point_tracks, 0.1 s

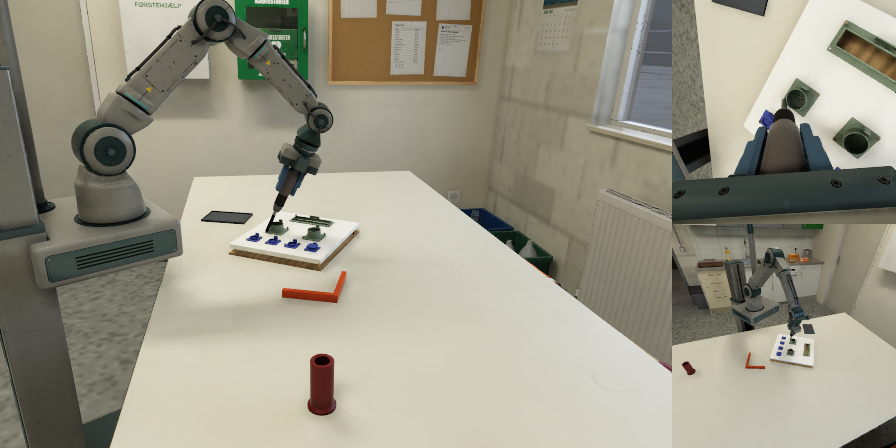R -142 -100 1430, -43 83 36, 88 28 39, 34. Base. Camera 569, 2 -94 -34
0: (302.2, 150.5, 1.387)
1: (276.3, 184.7, 1.420)
2: (293.7, 190.6, 1.441)
base: (0.000, 0.000, 0.000)

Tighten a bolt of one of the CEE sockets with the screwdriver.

0: (303.0, 149.3, 1.386)
1: (278.5, 184.0, 1.420)
2: (292.8, 189.0, 1.438)
